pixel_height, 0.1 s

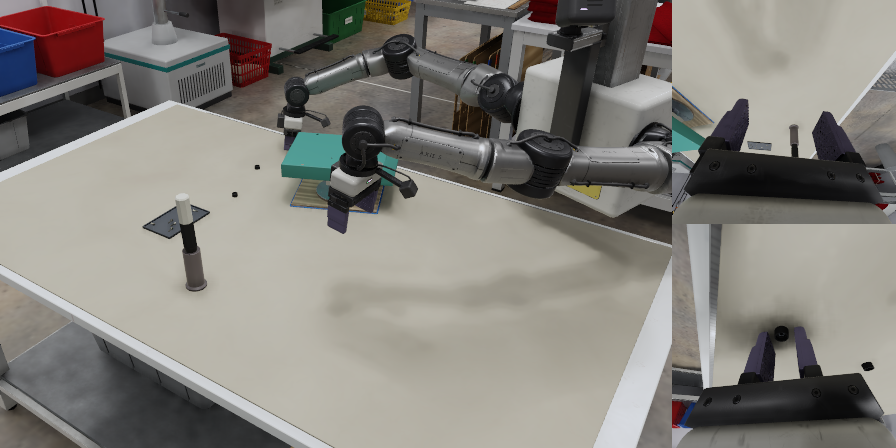R -147 881 1861, -15 99 -1, 5 0 -100, 27. L 26 640 1049, -11 99 8, -59 0 -81, 80. Base. Camera 899, 0 53 85, 100 1 0

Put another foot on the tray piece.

R289143018500500500499
